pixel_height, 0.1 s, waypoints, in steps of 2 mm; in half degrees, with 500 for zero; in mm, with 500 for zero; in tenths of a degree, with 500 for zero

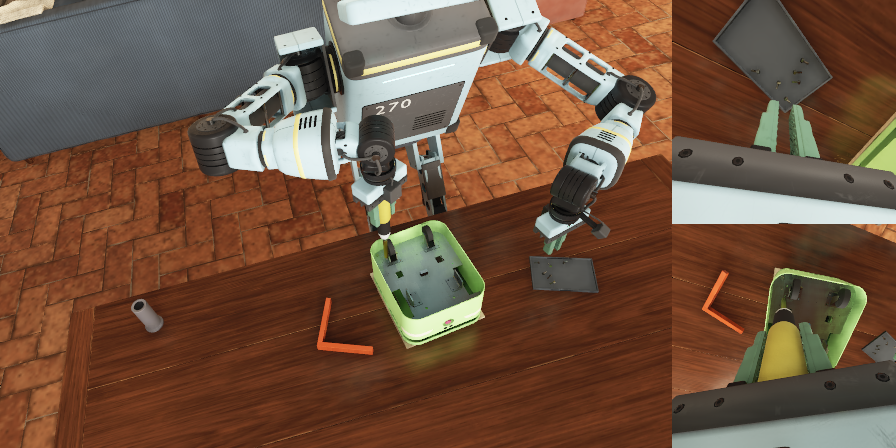R -8 821 694, 0 100 0, 73 0 68, 36. L 385 1013 713, -1 100 0, -89 -1 -46, 14. Base. Camera 1862, -10 77 63, 99 13 0

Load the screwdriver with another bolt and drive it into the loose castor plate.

R382213521500500500490 L551250412500511498500 B500500500
